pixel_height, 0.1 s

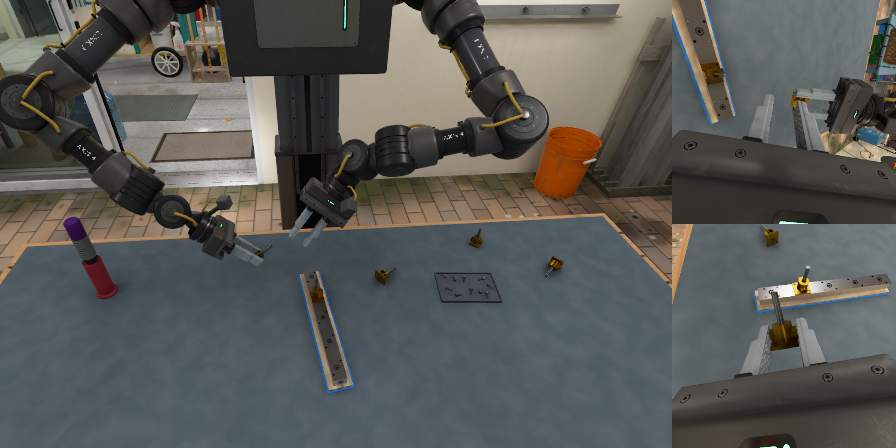R -175 662 679, 79 62 -3, 18 -26 -95, 30. L -69 590 668, -60 75 -30, -80 -59 12, 26. Camera 777, 1 64 77, 100 -1 0

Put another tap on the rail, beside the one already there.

R268259124500500482470 L299235188500500501500
